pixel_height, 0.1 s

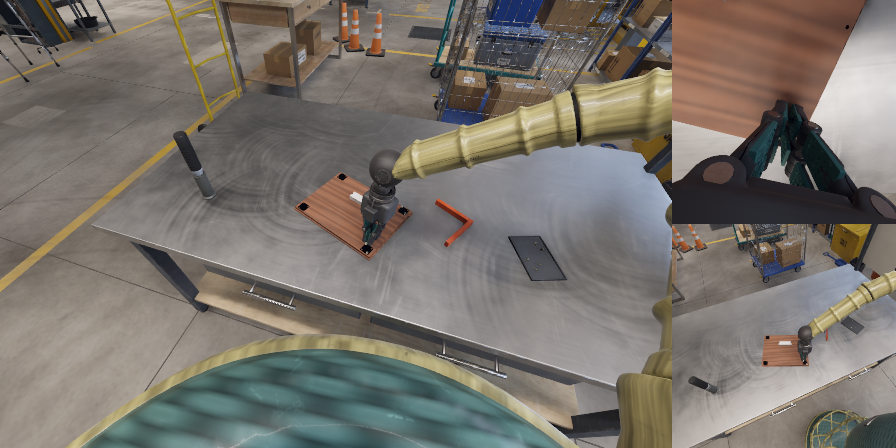R 104 629 483, -7 99 -8, 76 0 -65, 5. Camera 664, 0 77 64, 100 0 0

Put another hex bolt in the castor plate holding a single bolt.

R370235032501500500495
